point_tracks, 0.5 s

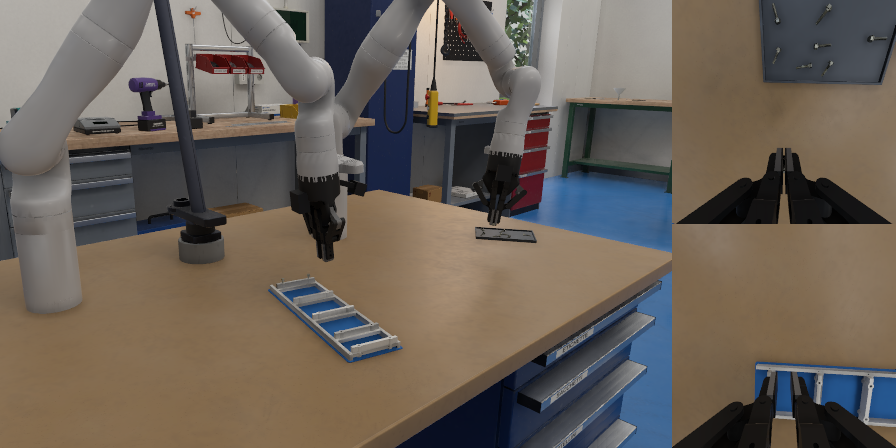R -21 43 1058, 7 93 35, 52 26 -81, 14. L 377 -22 1330, -14 98 14, 97 16 -17, 2. Camera 408, 1 -96 -26
0: (318.4, 185.0, 1.016)
1: (319.2, 243.1, 1.072)
2: (328.3, 248.5, 1.044)
10: (502.8, 163.5, 1.312)
11: (498.3, 214.5, 1.328)
12: (488.9, 213.0, 1.331)

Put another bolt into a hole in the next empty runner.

0: (324.2, 181.5, 0.995)
1: (326.9, 240.6, 1.052)
2: (342.7, 242.2, 1.035)
10: (490.3, 164.9, 1.234)
11: (480.7, 218.7, 1.234)
12: (471.7, 216.5, 1.241)
